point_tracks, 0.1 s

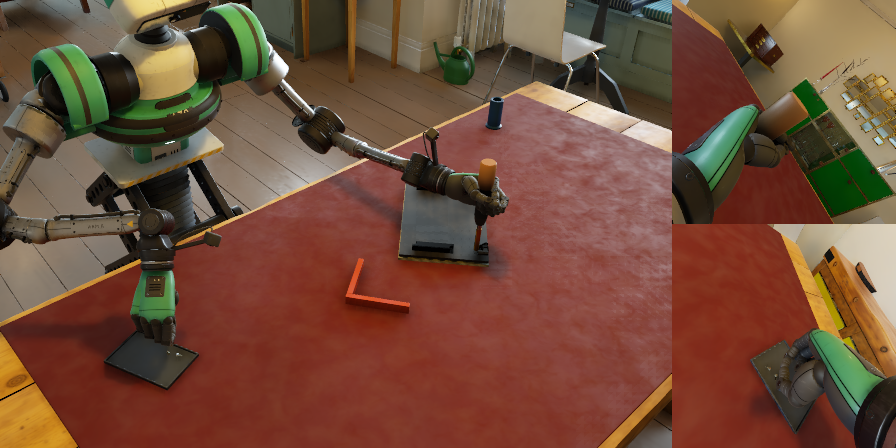R -308 216 1288, 0 82 58, 3 58 -82, 0, tips 17 41 106, 19 50 108, 6 44 64, -10 43 58, -22 41 52. L 326 -36 1404, 22 57 -79, -98 13 -18, 0, tips 14 -49 121, 22 -43 123, 5 -47 123, -9 -33 64, -21 -36 65. Base. Camera 1720, 0 -82 -58
0: (160.2, 290.0, 1.219)
1: (170.4, 335.3, 1.297)
2: (168.7, 342.9, 1.280)
3: (0.017, 0.041, 0.106)
4: (0.019, 0.050, 0.108)
5: (0.006, 0.044, 0.064)
6: (-0.010, 0.043, 0.058)
7: (-0.022, 0.041, 0.052)
10: (473.1, 175.1, 1.500)
11: (490.9, 205.8, 1.402)
12: (500.1, 204.6, 1.406)
13: (0.014, -0.049, 0.121)
14: (0.022, -0.043, 0.123)
15: (0.005, -0.047, 0.123)
16: (-0.009, -0.033, 0.064)
17: (-0.021, -0.036, 0.065)
base: (0.000, 0.000, 0.000)

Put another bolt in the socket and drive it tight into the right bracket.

0: (160.2, 290.0, 1.219)
1: (170.4, 335.2, 1.297)
2: (168.7, 342.9, 1.280)
3: (0.020, 0.055, 0.097)
4: (0.022, 0.037, 0.098)
7: (-0.021, 0.041, 0.052)
10: (473.6, 174.9, 1.499)
11: (491.6, 205.6, 1.402)
12: (500.7, 204.4, 1.406)
13: (0.008, -0.064, 0.113)
14: (0.019, -0.033, 0.118)
15: (0.005, -0.034, 0.115)
16: (-0.009, -0.037, 0.060)
17: (-0.021, -0.039, 0.059)
